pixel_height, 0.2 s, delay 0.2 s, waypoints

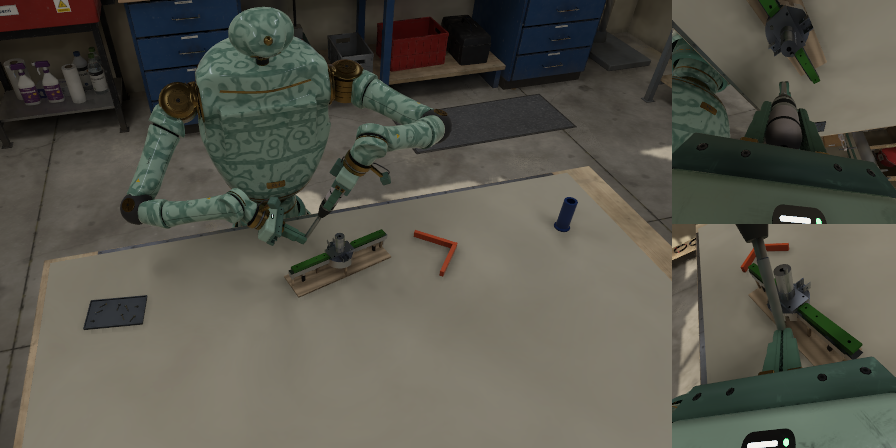R -94 1060 1133, 83 56 0, 0 0 -100, 2. L -12 925 1132, -47 88 1, -28 -14 -95, 36. Base. Camera 1159, 0 66 75, 100 0 0

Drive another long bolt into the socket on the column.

R301237099500500501514 L330199235500500499490 B500499500
